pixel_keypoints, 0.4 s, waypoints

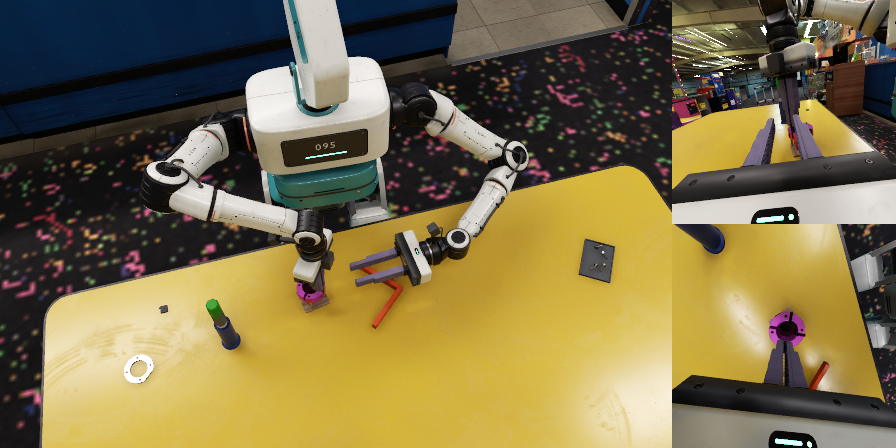R -43 148 1433, 6 54 84, 34 -80 49, 4. L 52 121 1408, -95 27 -12, -30 -79 53, 34. Base. Camera 1379, -5 -54 -84

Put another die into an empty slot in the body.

R478554500481593501483585499 L567552500517559500524587500 B500500500
